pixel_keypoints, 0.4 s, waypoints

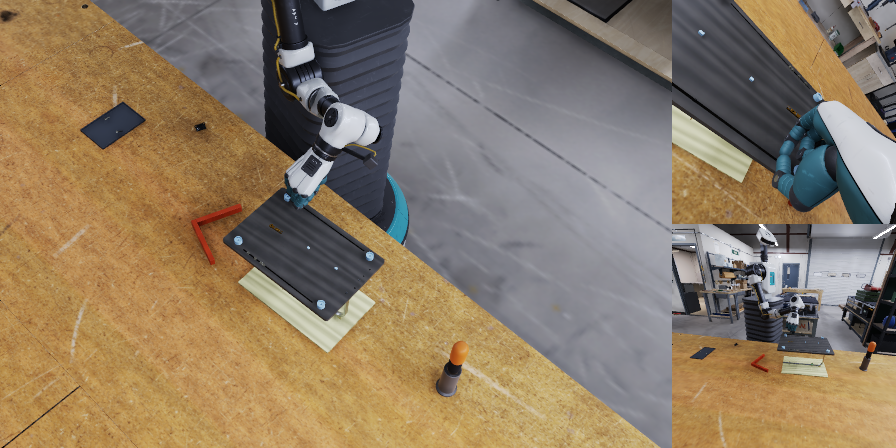R -72 -49 1887, -17 51 84, -63 60 -49, 0, tips 18 39 106, 19 52 108, 7 43 70, -10 41 63, -21 39 57. Base. Camera 1703, 5 -58 -81

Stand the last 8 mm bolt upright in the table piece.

R475426506472465506464475504t500502499i500498498m500500500r500500499l500500500 B500500500
